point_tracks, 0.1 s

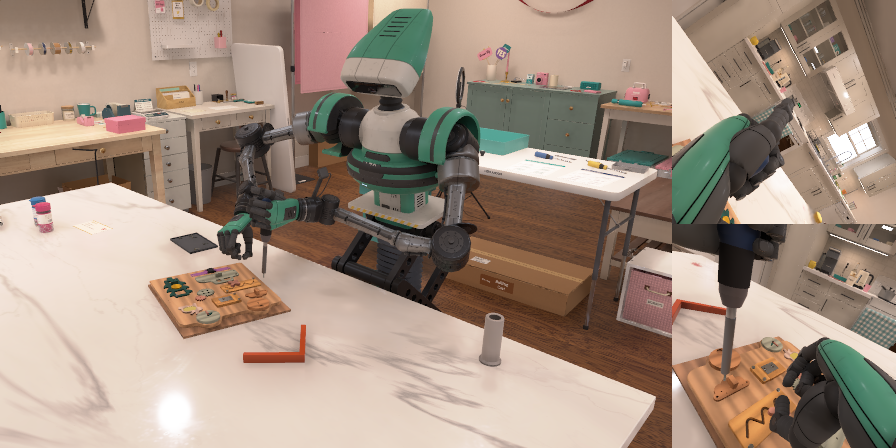R -250 100 1580, 13 99 -9, -47 -2 -88, 3, tips 17 34 106, 18 60 107, 7 43 74, -10 40 66, -21 39 60. L -229 -63 1477, -96 -25 16, 24 -35 91, 0, tips 64 -96 79, 22 -38 74, 5 -37 74, -11 -30 67, -28 -39 71. Base. Camera 713, 2 -94 -34
0: (235.6, 216.0, 1.591)
1: (243.4, 260.4, 1.590)
2: (238.1, 260.7, 1.570)
3: (0.017, 0.034, 0.106)
4: (0.018, 0.060, 0.107)
5: (0.007, 0.043, 0.074)
6: (-0.010, 0.040, 0.066)
7: (-0.021, 0.039, 0.060)
10: (288.5, 209.6, 1.458)
11: (244.5, 196.4, 1.487)
12: (241.4, 198.9, 1.468)
13: (0.064, -0.096, 0.079)
14: (0.022, -0.038, 0.074)
15: (0.005, -0.037, 0.074)
16: (-0.011, -0.030, 0.067)
17: (-0.028, -0.039, 0.071)
base: (0.000, 0.000, 0.000)

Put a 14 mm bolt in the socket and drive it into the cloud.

0: (240.0, 214.0, 1.573)
1: (240.8, 259.3, 1.581)
2: (236.6, 259.5, 1.560)
10: (285.4, 212.1, 1.470)
11: (241.6, 202.7, 1.503)
12: (238.5, 204.8, 1.484)
14: (0.022, -0.039, 0.069)
15: (0.006, -0.039, 0.069)
16: (-0.011, -0.032, 0.063)
17: (-0.028, -0.040, 0.069)
